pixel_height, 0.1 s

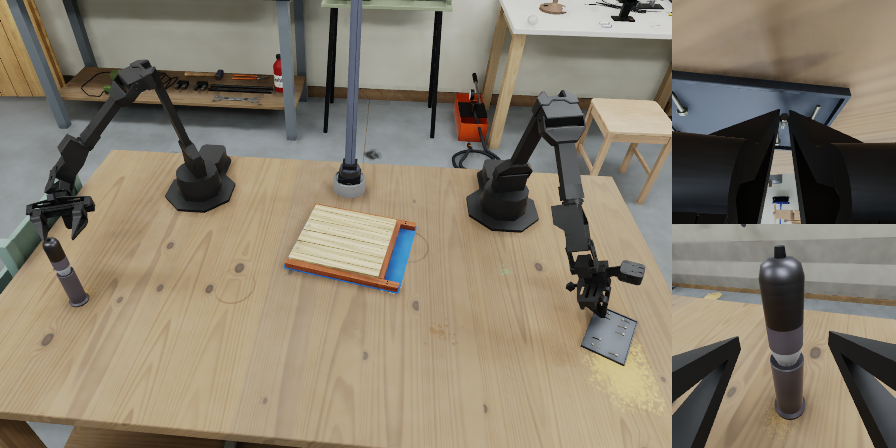R -666 840 895, 24 26 -94, -97 0 -25, 60. L 646 982 781, 46 85 -28, 52 0 85, 6. Camera 1005, 0 66 75, 100 0 0

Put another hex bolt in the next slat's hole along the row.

R058237165 L600305038499500501496
